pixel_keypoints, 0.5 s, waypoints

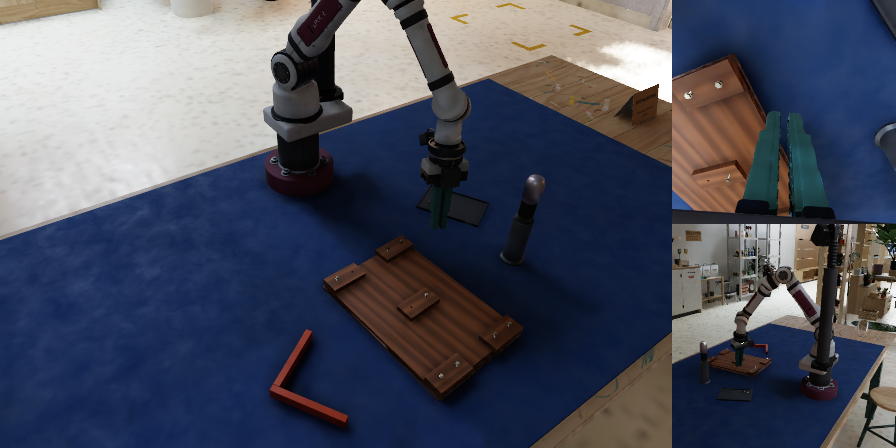R 208 -3 1025, 1 86 51, 98 -12 18, 6. Camera 741, 1 -76 -65

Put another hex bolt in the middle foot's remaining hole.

R607389604592459608604455612
